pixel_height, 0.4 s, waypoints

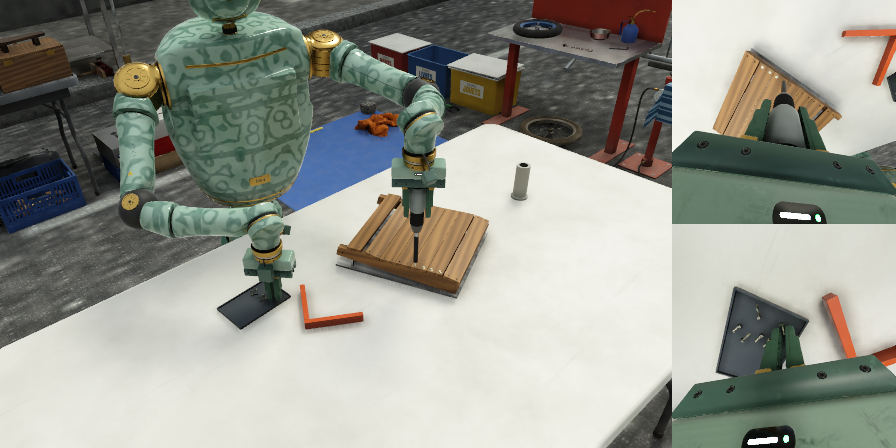R -198 876 988, 0 100 1, 99 0 -15, 6. L 138 681 1021, 0 100 1, -99 0 11, 36. Base. Camera 893, -3 57 82, 100 6 0

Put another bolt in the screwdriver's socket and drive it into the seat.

R274294013500500500502 L416210210499500499490
